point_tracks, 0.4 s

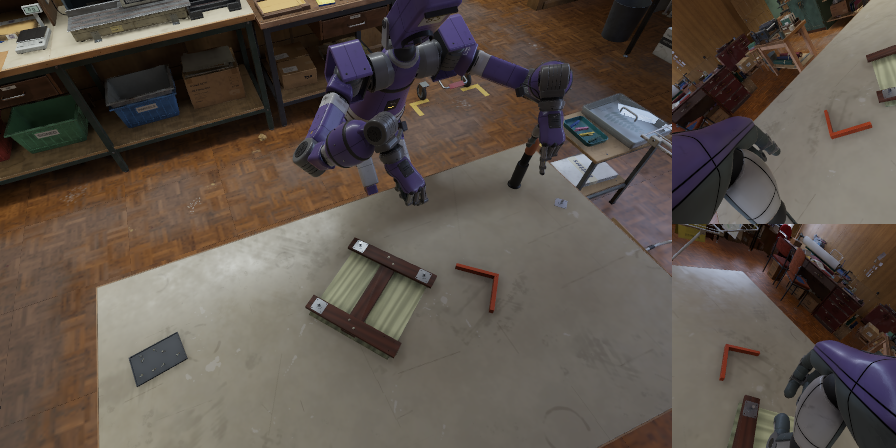R 201 -67 1086, 5 61 79, 65 58 -49, 11, tips 18 29 106, 18 66 108, 6 43 74, -10 40 66. L 591 -197 1157, 6 61 79, -3 -79 61, 71, tips 15 12 123, 15 -105 124, 6 -44 74, -10 -40 66. Base. Camera 1119, -5 -61 -79
0: (412.2, 167.6, 0.990)
1: (403.4, 195.7, 1.093)
2: (411.7, 201.8, 1.078)
3: (0.018, 0.029, 0.106)
4: (0.018, 0.066, 0.108)
5: (0.006, 0.043, 0.074)
6: (-0.010, 0.040, 0.066)
10: (550.5, 123.5, 1.062)
11: (529.9, 145.9, 1.185)
12: (540.4, 167.2, 1.130)
13: (0.015, 0.012, 0.123)
14: (0.015, -0.105, 0.124)
15: (0.006, -0.044, 0.074)
16: (-0.010, -0.040, 0.066)
base: (0.000, 0.000, 0.000)

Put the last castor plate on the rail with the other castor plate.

0: (412.2, 167.5, 0.990)
1: (403.5, 195.6, 1.093)
2: (411.7, 201.7, 1.078)
4: (0.018, 0.065, 0.108)
6: (-0.010, 0.040, 0.065)
10: (550.5, 123.5, 1.062)
11: (529.9, 145.8, 1.186)
12: (540.4, 167.2, 1.130)
14: (0.016, -0.105, 0.124)
15: (0.006, -0.044, 0.075)
base: (0.010, 0.065, 0.000)
